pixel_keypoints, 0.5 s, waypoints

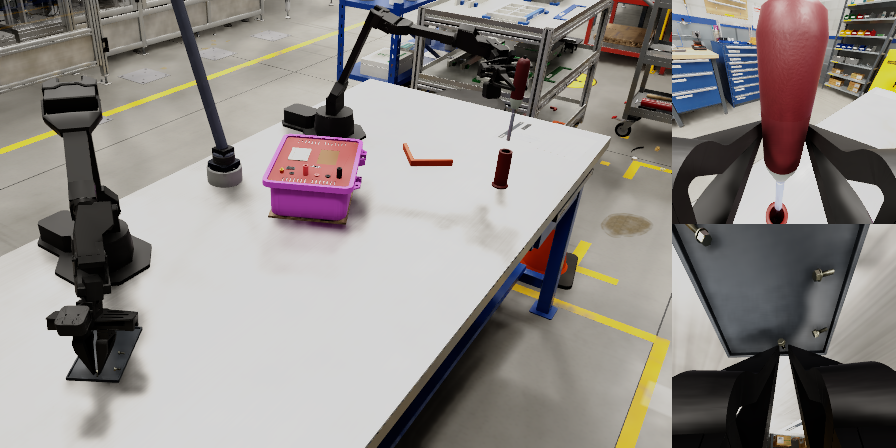R -433 261 1150, -2 98 18, 100 1 2, 8. L 490 -365 1711, 23 71 -66, -97 9 -24, 35. Camera 852, 3 -86 -52

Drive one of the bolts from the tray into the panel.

R257621502254717502267717502 L662260500673297501687296499
